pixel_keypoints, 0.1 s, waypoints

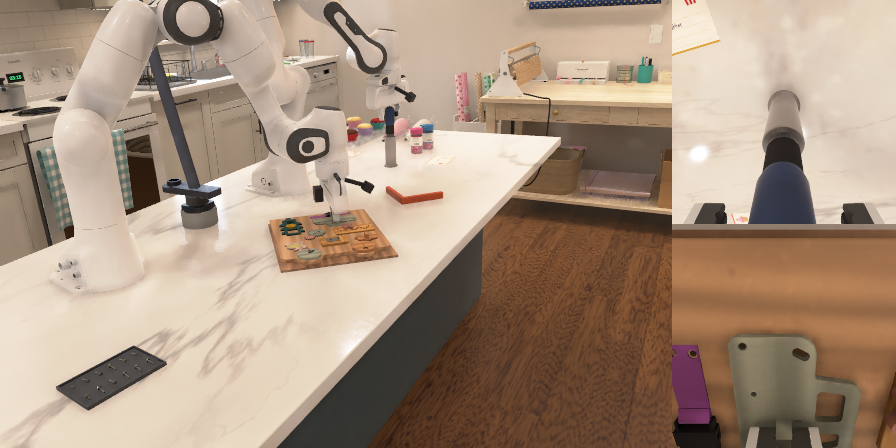R -3 -25 1585, 6 94 35, 20 33 -92, 7. L 186 -382 2084, 6 93 35, -68 30 -67, 64. Camera 567, -6 -94 -35

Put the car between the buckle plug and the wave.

R495420500497481503499488498 L551284500544339500559333500
